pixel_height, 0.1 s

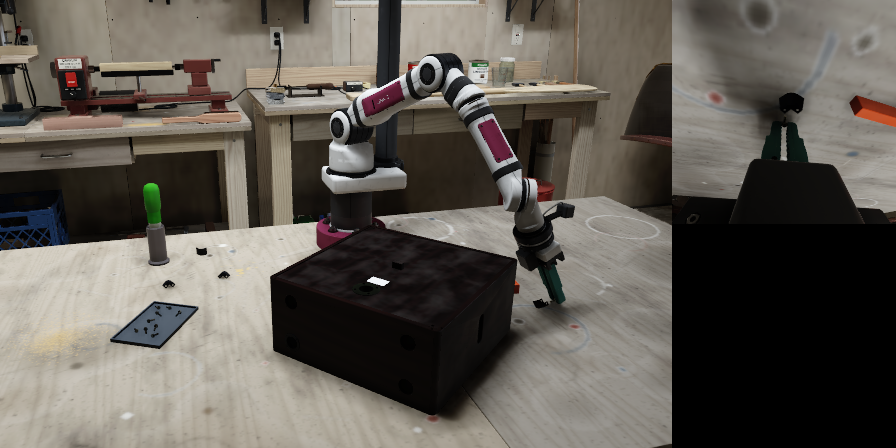R 428 530 1054, 43 89 17, -36 0 93, 6. Camera 553, 0 34 94, 100 0 0

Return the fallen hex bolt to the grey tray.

R558292027500500500494
